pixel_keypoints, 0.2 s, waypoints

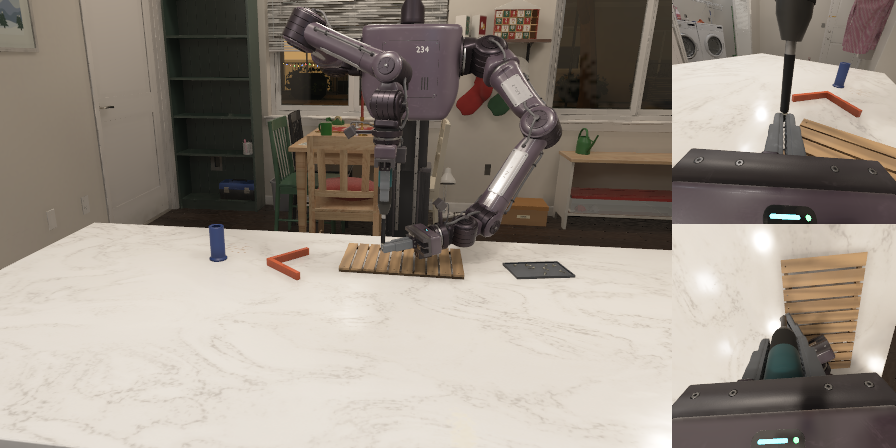R 116 -71 1246, 0 95 30, 16 -29 94, 33. L 125 57 1291, -96 19 -23, -27 -29 92, 2. Base. Camera 1273, 0 -95 -30

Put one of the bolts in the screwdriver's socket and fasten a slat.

R549380501548458514549454489 L594518499547529502551535497 B500500500
